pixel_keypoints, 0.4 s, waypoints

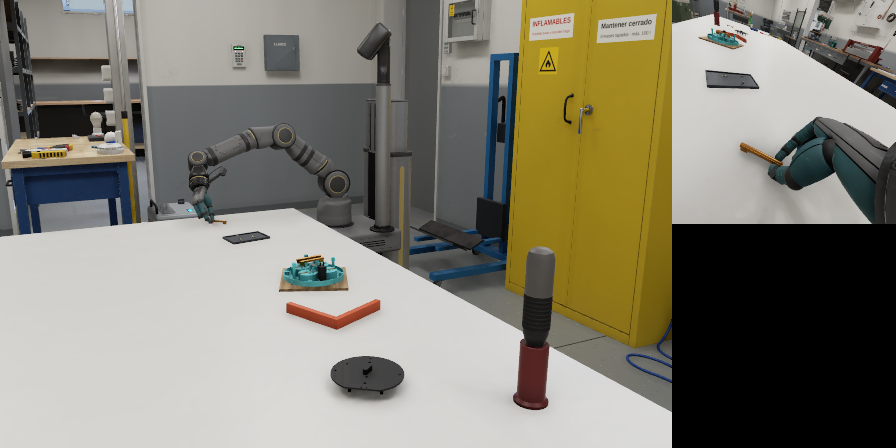R -399 -13 1938, 43 90 10, -30 24 -92, 1, tips 13 29 103, 14 48 104, 6 37 60. Base. Camera 448, -1 -97 -23

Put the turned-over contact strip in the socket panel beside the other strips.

R358441500377490502372495498t500495501i499505502m499500502
